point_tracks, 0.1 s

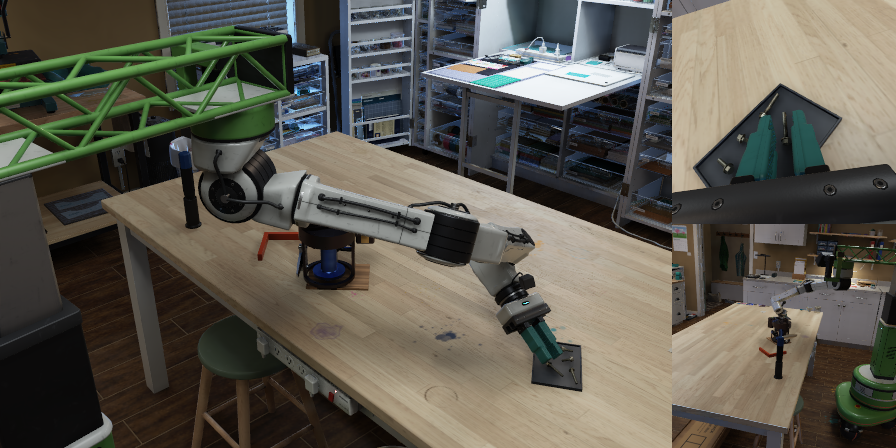R 432 262 1390, 44 79 -43, -86 24 -44, 20. Base. Camera 896, -2 -90 -44
0: (515.8, 302.9, 1.441)
1: (555.7, 349.5, 1.399)
2: (541.4, 355.9, 1.381)
base: (0.000, 0.000, 0.000)

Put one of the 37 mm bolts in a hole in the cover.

0: (516.1, 306.3, 1.447)
1: (555.5, 353.2, 1.403)
2: (541.0, 359.5, 1.386)
